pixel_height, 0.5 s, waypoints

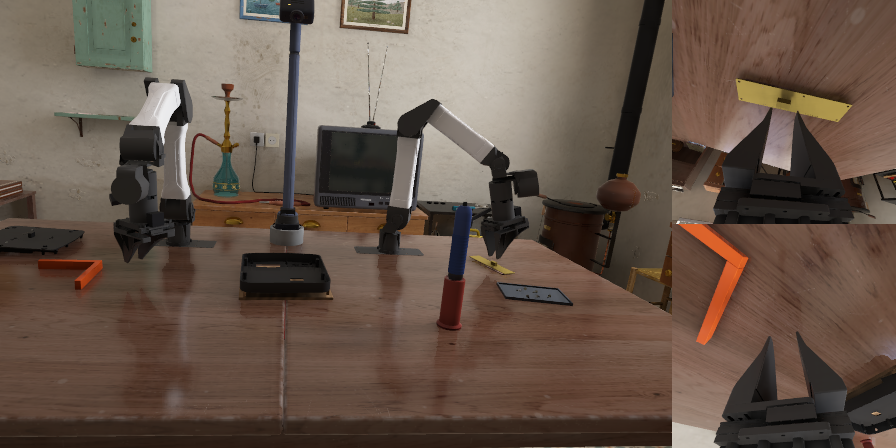R -428 340 995, 1 100 1, 55 -1 84, 31. L 459 346 1230, 26 97 0, -33 8 94, 30. Camera 386, 2 23 97, 100 -7 0

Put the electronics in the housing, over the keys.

R132255046500500500500 L493258025507498508500
